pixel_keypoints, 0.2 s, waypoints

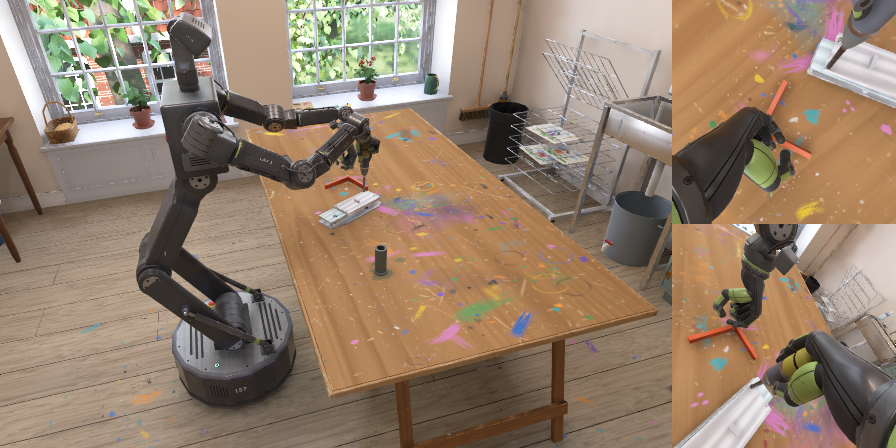R 109 -244 1828, 3 81 58, 41 -54 74, 26, tips 18 28 124, 24 68 125, 6 69 125, -10 44 56, -22 42 51. L 10 -239 2003, -59 80 15, -79 -53 -31, 3, tips 18 -34 106, 18 -60 108, 7 -44 74, -10 -40 66, -21 -39 60. Base. Camera 980, -3 -84 -55

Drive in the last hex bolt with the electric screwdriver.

R527364503525410505528405499t503526491i498487496m500488496r500499499l500500500 L518379500500413501502416499i500500500m500500499r500500499l500500500 B500500500
